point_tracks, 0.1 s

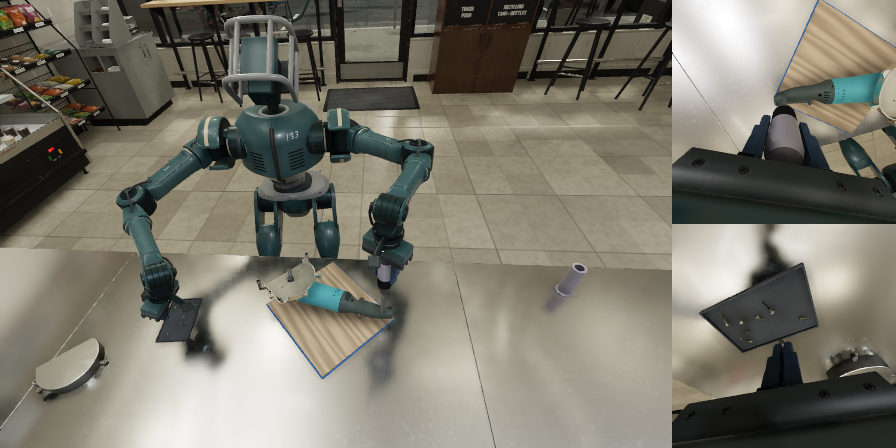R -509 267 945, -30 66 68, -15 68 -72, 2. L 123 126 804, 5 75 66, -77 -39 51, 38. Base. Camera 1618, -6 -74 -67
0: (159.2, 292.8, 0.863)
1: (164.3, 310.5, 0.953)
2: (160.3, 317.1, 0.937)
10: (386.7, 239.2, 0.725)
11: (374.6, 268.0, 0.819)
12: (394.1, 278.8, 0.790)
base: (0.000, 0.000, 0.000)

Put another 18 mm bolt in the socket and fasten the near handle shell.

0: (157.9, 279.7, 0.848)
1: (171.9, 298.9, 0.943)
2: (168.2, 306.1, 0.927)
10: (386.4, 241.6, 0.728)
11: (380.7, 273.3, 0.813)
12: (387.4, 277.1, 0.803)
